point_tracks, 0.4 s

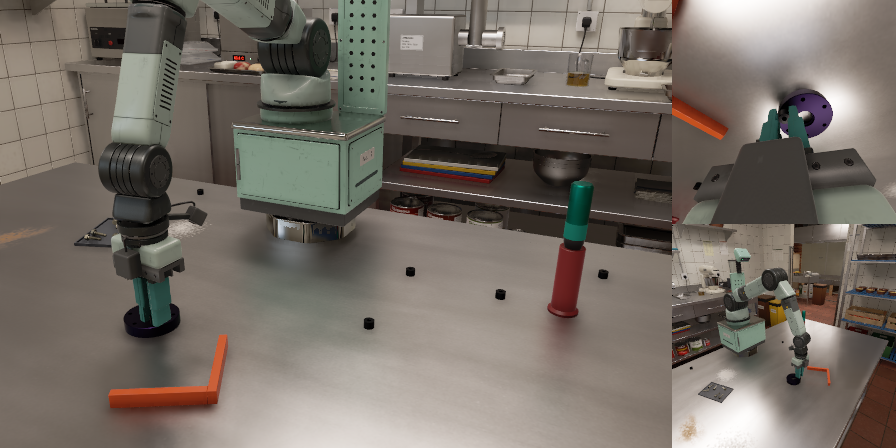R -270 133 884, 0 93 37, -85 -19 49, 15. Camera 480, 0 -93 -36
0: (144.5, 238.3, 0.840)
1: (162.6, 315.4, 0.876)
2: (146.0, 309.1, 0.893)

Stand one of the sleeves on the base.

0: (144.9, 240.7, 0.842)
1: (166.4, 318.8, 0.874)
2: (143.0, 309.7, 0.899)
